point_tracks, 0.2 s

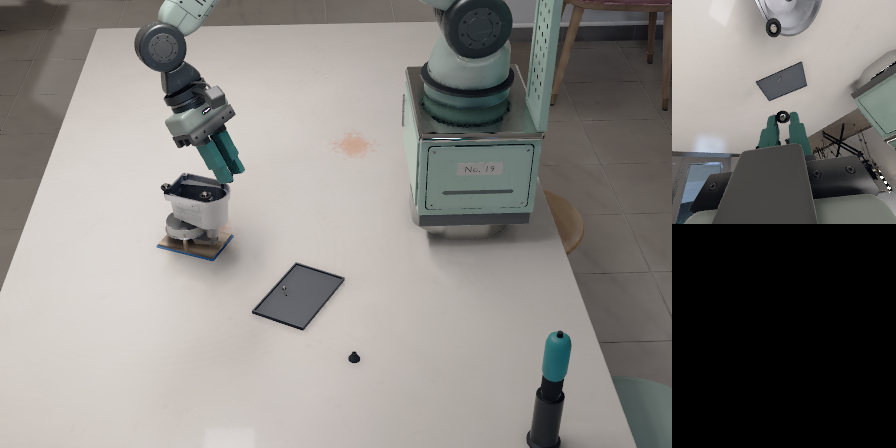R -170 -84 1643, 43 83 36, 59 -56 58, 18. Camera 1091, -1 -82 -57
0: (192.0, 104.6, 1.600)
1: (220.5, 176.3, 1.632)
2: (236.0, 163.8, 1.654)

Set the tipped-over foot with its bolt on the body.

0: (184.4, 90.2, 1.631)
1: (202.1, 161.8, 1.675)
2: (217.4, 152.6, 1.692)
